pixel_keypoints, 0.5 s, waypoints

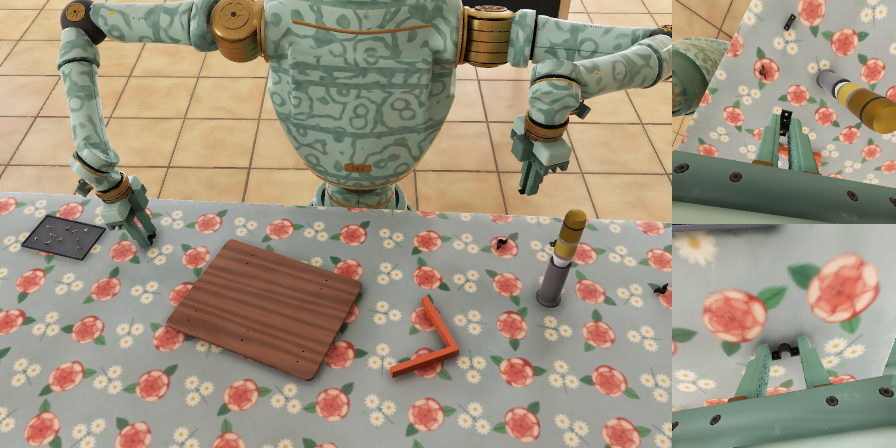R -403 23 1389, 29 70 66, 11 -71 70, 32. L 348 -70 1176, 2 70 72, 32 68 -66, 11. Base. Camera 1012, -1 -71 -71

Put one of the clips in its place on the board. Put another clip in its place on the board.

R283454500307526502315504498 L598390498597473501586462495 B500500500
